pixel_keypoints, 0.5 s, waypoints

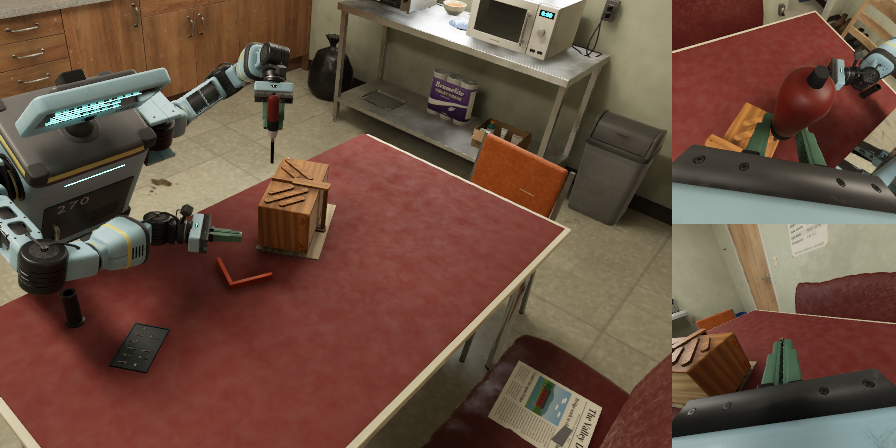R -264 34 1552, 98 11 17, 8 59 -80, 2. L -181 -287 1678, -1 99 -14, -99 -3 -11, 33. Base. Camera 1174, 8 -80 -59

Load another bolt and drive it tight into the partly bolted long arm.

R355510500401515498401520502 L419327405409393404426393404
